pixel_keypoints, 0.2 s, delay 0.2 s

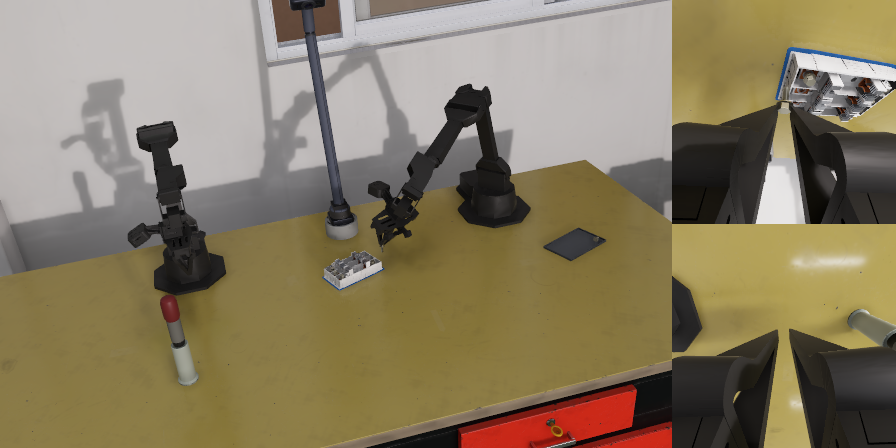R -360 111 1734, 10 87 48, 27 45 -85, 9. L 127 46 1969, -33 64 69, -73 29 -62, 10. Camera 1095, -10 -87 -49

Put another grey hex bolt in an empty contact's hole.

R341503500 L547486512524523515530521512
